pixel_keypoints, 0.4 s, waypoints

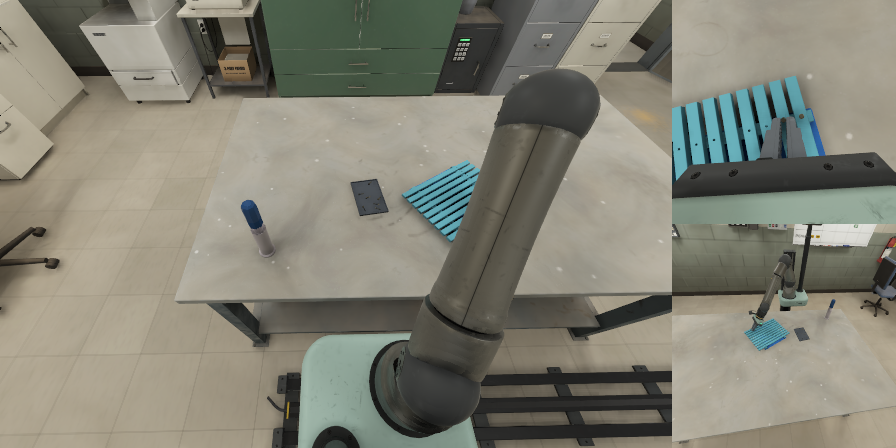R 531 -74 823, 50 31 81, 38 76 -53, 6. Base. Camera 673, 0 -57 -82

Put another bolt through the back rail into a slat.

R667439503665461500668467506 B500500500
